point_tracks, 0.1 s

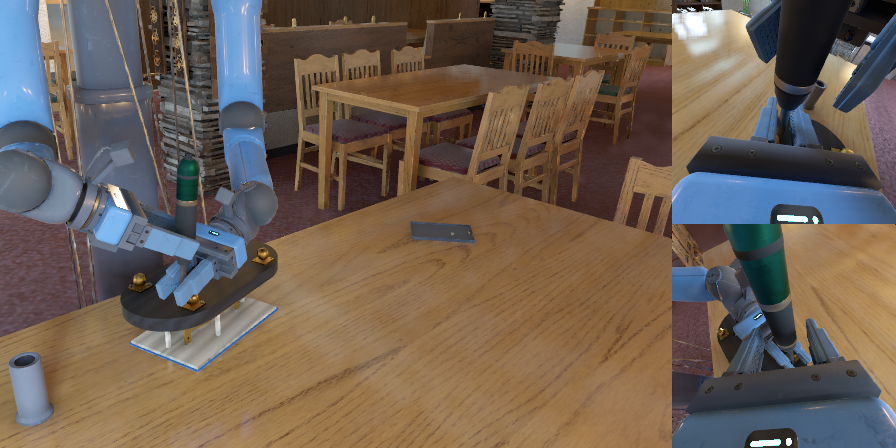R -221 19 868, 74 32 59, 46 41 -79, 60. L -236 97 885, -45 59 -67, -89 -27 36, 22. Base. Camera 573, 3 -92 -38
0: (98.6, 208.2, 0.797)
1: (173.1, 225.0, 0.899)
2: (187.4, 249.0, 0.837)
10: (220.1, 239.5, 0.966)
11: (161.4, 285.2, 0.893)
12: (184.4, 294.1, 0.878)
base: (0.000, 0.000, 0.000)

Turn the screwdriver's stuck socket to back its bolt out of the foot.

0: (99.9, 206.2, 0.799)
1: (173.7, 225.1, 0.902)
2: (187.9, 247.9, 0.838)
10: (226.6, 242.2, 0.962)
11: (161.6, 283.7, 0.896)
12: (181.8, 294.1, 0.877)
